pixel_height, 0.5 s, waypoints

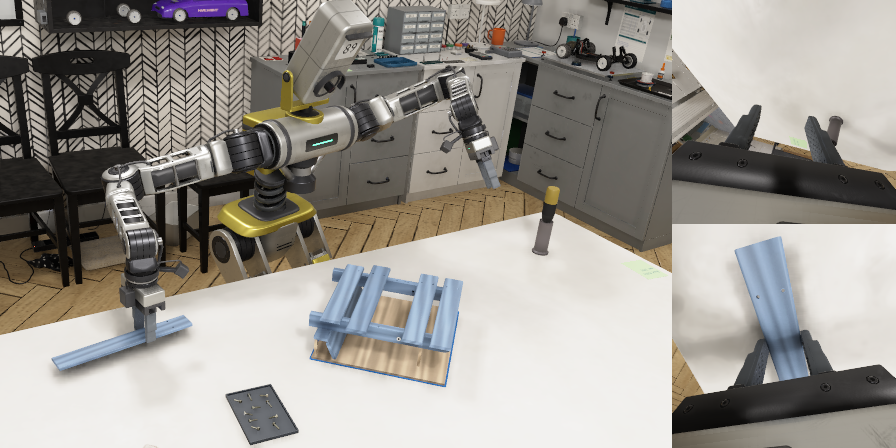R -344 907 1335, 1 100 0, 63 0 -78, 43. L 458 690 1782, 42 84 -34, 3 37 93, 58. Base. Camera 944, 3 42 90, 100 -7 0

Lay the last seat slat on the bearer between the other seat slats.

R207287131500482500490 L491182253 B500500500
